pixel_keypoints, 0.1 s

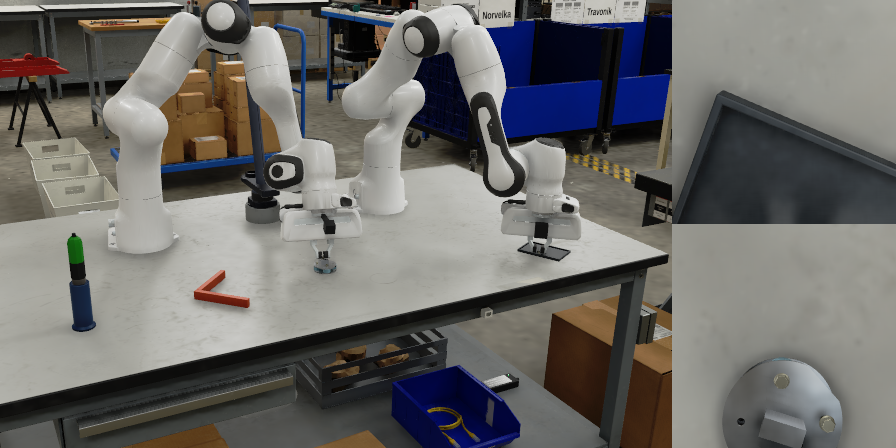R -33 73 1913, 5 100 1, -97 5 -23, 6. L 527 62 2010, -1 94 34, 97 8 -21, 11. Camera 749, 1 -94 -34

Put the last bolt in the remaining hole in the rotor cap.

R483471500490543500482544501 L705469500704535501696533499
